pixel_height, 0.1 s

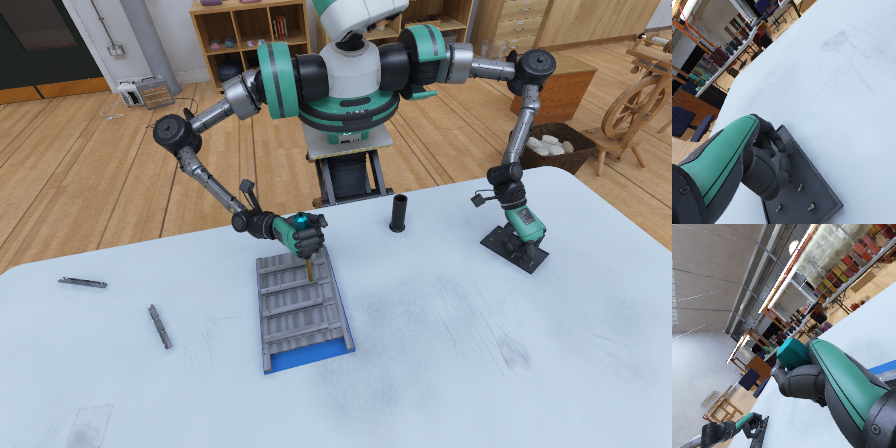R -33 487 478, 99 -4 15, 14 -17 -97, 0, tips 36 65 102, 20 36 71, 5 34 70, -9 29 67, -21 28 66. L 448 687 544, 7 100 -5, -46 7 89, 0, tips 17 -36 106, 18 -58 108, 7 -44 74, -10 -40 66, -21 -39 60. Base. Camera 694, -4 71 70, 100 5 0

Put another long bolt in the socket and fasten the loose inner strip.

R331227202501500499500t498505497i502509483m500511486r499511484l498510481 L513254003500500500501t500500500i500500500m500500500r500500500l500500500 B500500500
